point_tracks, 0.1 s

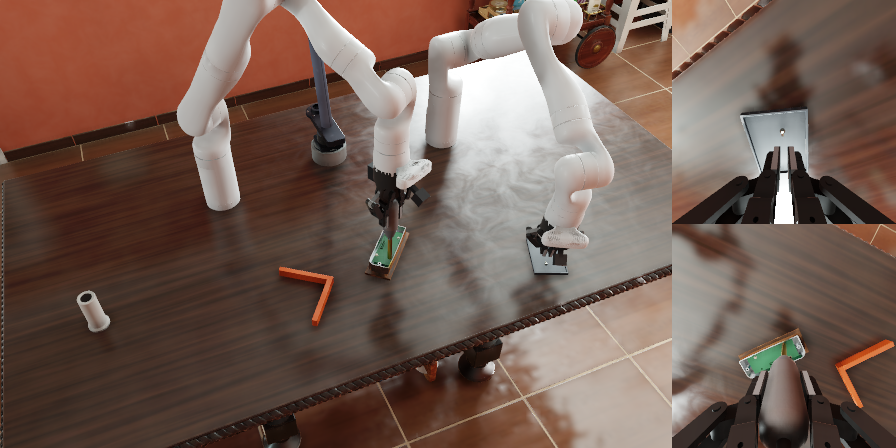R 121 -23 1381, 5 71 70, -72 51 -47, 35. L 494 56 1449, 8 50 86, -99 -8 14, 8. Camera 1132, -4 -71 -70
0: (390.3, 170.7, 1.298)
1: (398.0, 206.4, 1.394)
2: (381.1, 219.1, 1.368)
10: (559.8, 221.0, 1.346)
11: (541.8, 246.7, 1.451)
12: (554.2, 247.8, 1.447)

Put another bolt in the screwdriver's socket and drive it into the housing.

0: (389.8, 172.1, 1.301)
1: (396.1, 208.7, 1.395)
2: (382.2, 219.1, 1.374)
10: (559.9, 221.0, 1.346)
11: (541.7, 246.7, 1.451)
12: (554.4, 247.8, 1.447)
